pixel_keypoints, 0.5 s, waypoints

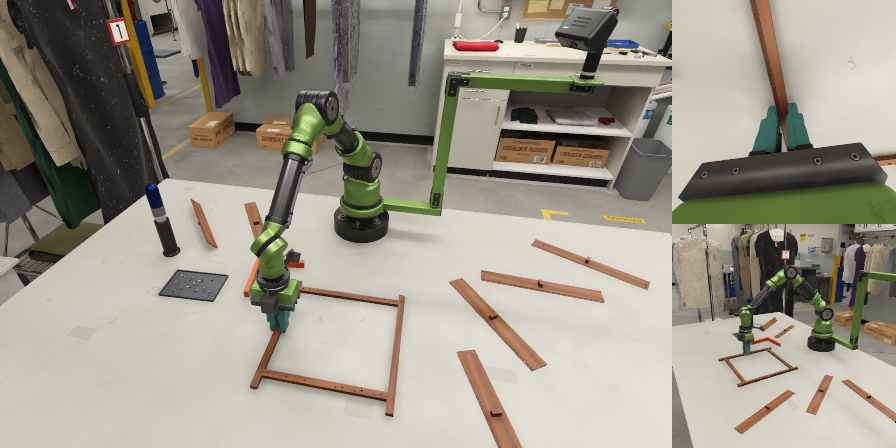R -128 226 873, 1 83 55, 98 11 -18, 14. Camera 691, -2 -83 -56

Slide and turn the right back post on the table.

R438588500433645502453650499
